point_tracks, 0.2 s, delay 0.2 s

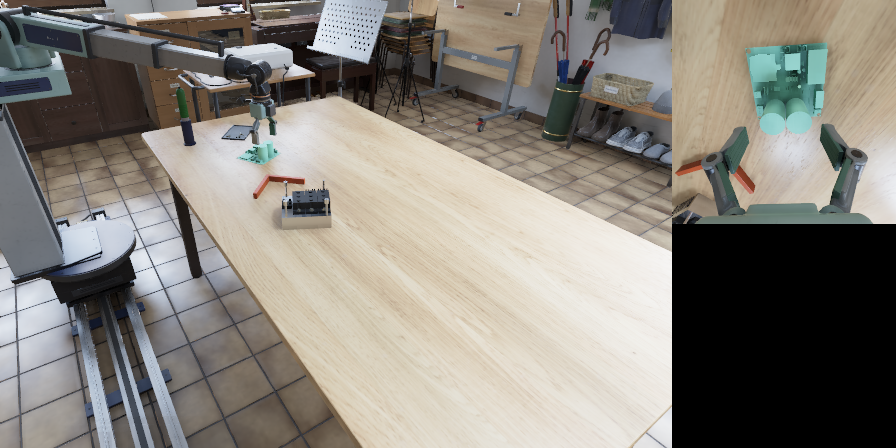R -253 -304 1530, -1 84 55, 49 -47 73, 88. Base. Camera 1428, 1 -84 -55
0: (260.8, 104.3, 1.465)
1: (254.3, 142.8, 1.491)
2: (272.8, 132.8, 1.570)
base: (0.000, 0.000, 0.000)

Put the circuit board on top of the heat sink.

0: (261.1, 110.0, 1.479)
1: (254.9, 148.0, 1.505)
2: (272.8, 137.8, 1.584)
